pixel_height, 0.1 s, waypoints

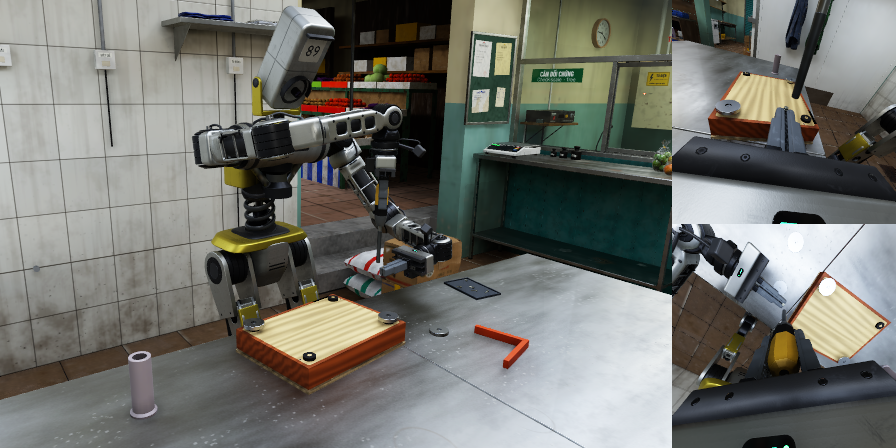R 119 274 1290, -1 100 0, -1 0 -100, 31. L 137 454 1296, -79 12 -60, -61 0 79, 2. Base. Camera 587, 0 25 97, 100 -2 0

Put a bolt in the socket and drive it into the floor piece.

R381201315500500500469 L384270134500500500499 B500500500
